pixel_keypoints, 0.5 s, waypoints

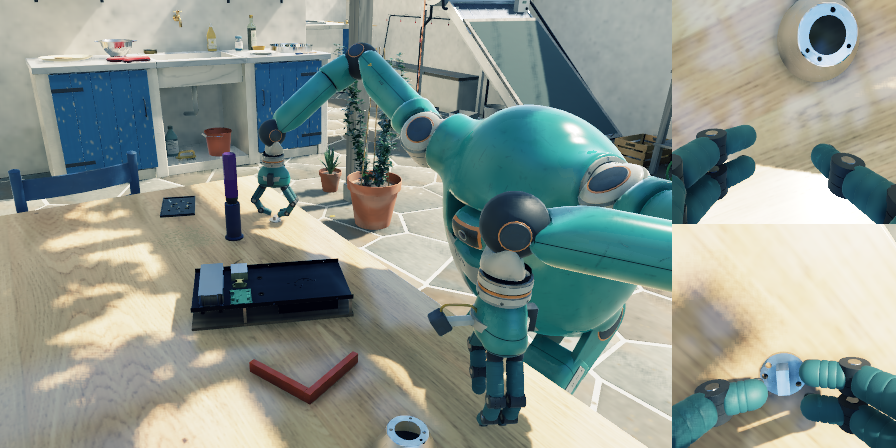R -171 -25 1508, -1 92 39, 99 7 -13, 19, tips 0 -19 130, 12 17 131, -12 17 130. L 186 215 665, -2 92 40, -7 -40 92, 37, tips 0 27 145, 12 -27 147, -12 -27 147. Base. Camera 590, 1 -92 -39

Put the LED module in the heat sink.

R437431503433491502443491503t500500500i500500500m500500500 L661635500641733503657784497t500499500i500500500m500500500
